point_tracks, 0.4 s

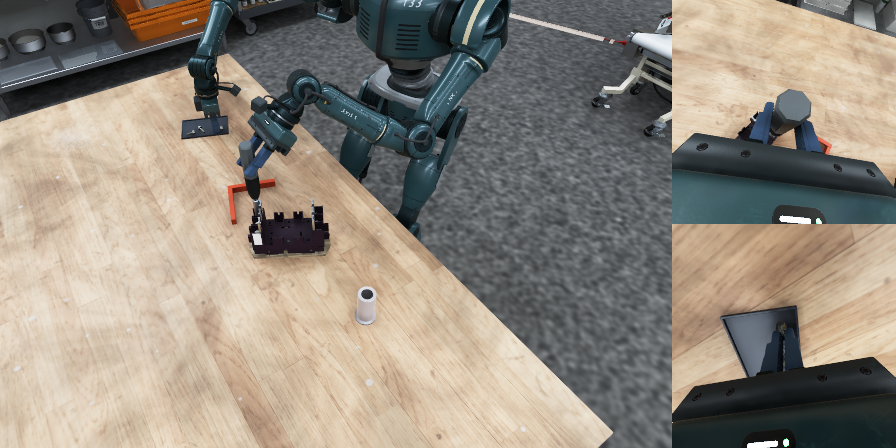R -383 -308 1455, 0 66 75, 27 72 -63, 5. L -194 -126 992, -61 75 24, -55 -62 56, 29. Base. Camera 1654, 0 -67 -75
0: (207.2, 93.7, 1.364)
1: (214.6, 124.2, 1.463)
2: (215.4, 128.8, 1.447)
10: (277.8, 120.5, 0.963)
11: (241.1, 158.9, 1.006)
12: (251.0, 171.4, 0.978)
base: (0.000, 0.000, 0.000)

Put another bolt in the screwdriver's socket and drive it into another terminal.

0: (205.7, 90.6, 1.353)
1: (214.3, 122.4, 1.448)
2: (214.8, 126.1, 1.435)
10: (276.6, 119.4, 0.959)
11: (243.2, 162.0, 0.995)
12: (247.2, 167.0, 0.984)
